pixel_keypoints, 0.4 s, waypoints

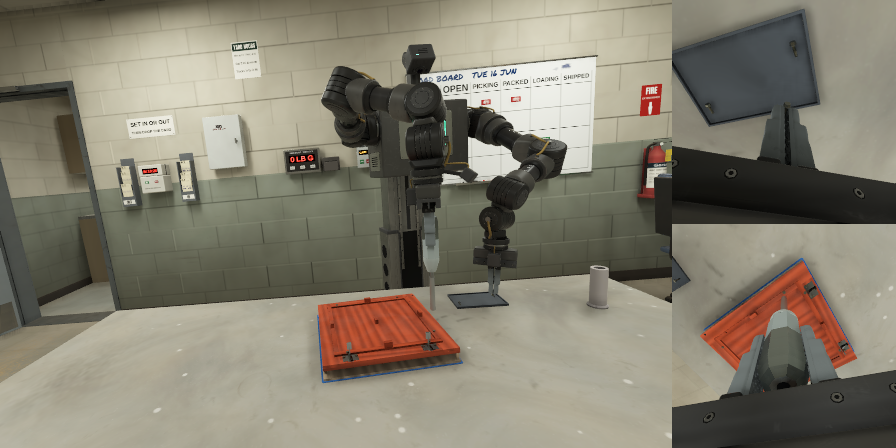R 209 31 698, 9 98 16, -27 18 -95, 34. L 462 190 922, 2 99 13, 86 5 -51, 2. Base. Camera 428, -9 -98 -16

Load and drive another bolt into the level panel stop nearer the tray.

R590438500592515494593521507 L657532499648593486645591488 B500500500
